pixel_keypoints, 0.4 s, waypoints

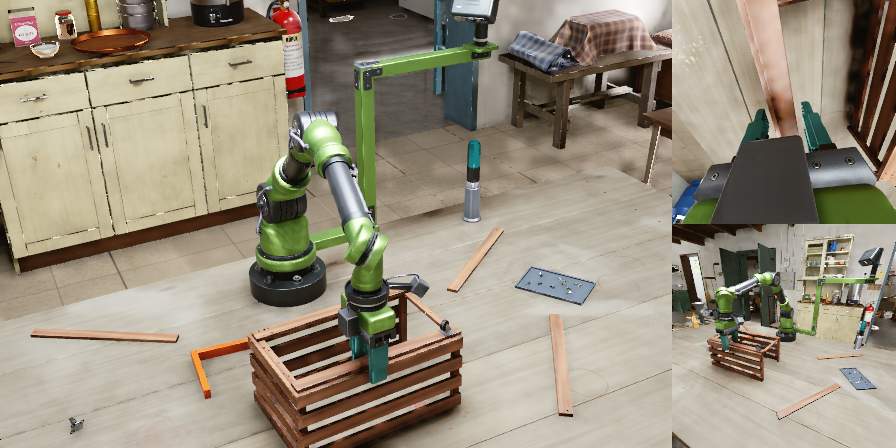R 54 230 1377, 4 88 46, -47 -39 79, 48. Camera 981, -4 -89 -46

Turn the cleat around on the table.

R530618501536717513528703490
